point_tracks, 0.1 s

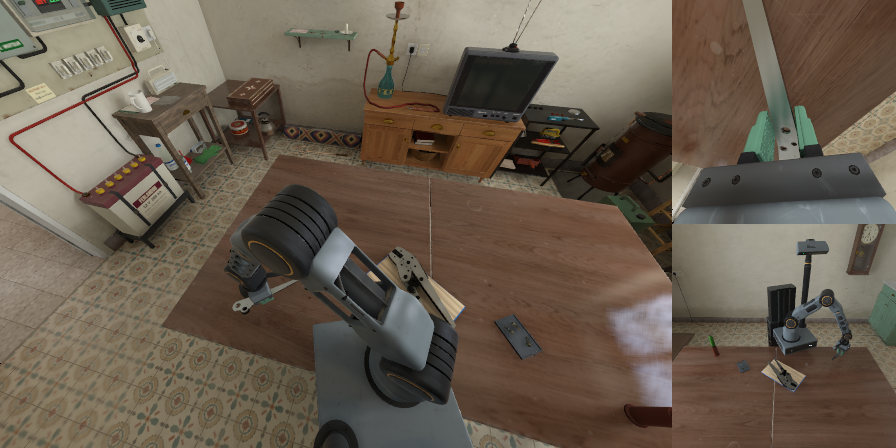R -228 225 717, 3 62 78, 47 68 -56, 27. Base. Camera 779, 0 -62 -78
0: (251.9, 276.9, 0.623)
1: (261.7, 287.0, 0.731)
2: (266.0, 299.7, 0.704)
base: (0.000, 0.000, 0.000)

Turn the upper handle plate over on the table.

0: (248.3, 286.6, 0.606)
1: (259.2, 299.2, 0.706)
2: (263.0, 304.1, 0.696)
